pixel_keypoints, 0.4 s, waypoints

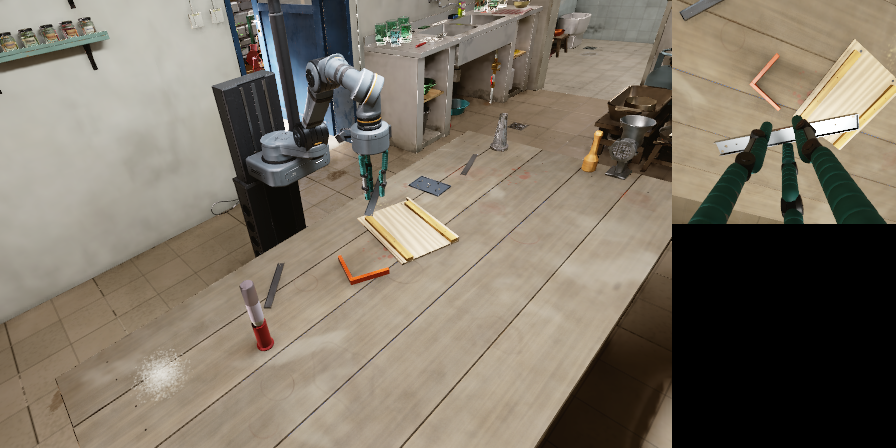R 108 -94 1157, 10 81 58, -25 -54 80, 33. Base. Camera 1657, -10 -81 -58

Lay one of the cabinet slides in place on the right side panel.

R542402519542463522544450515 B500500500
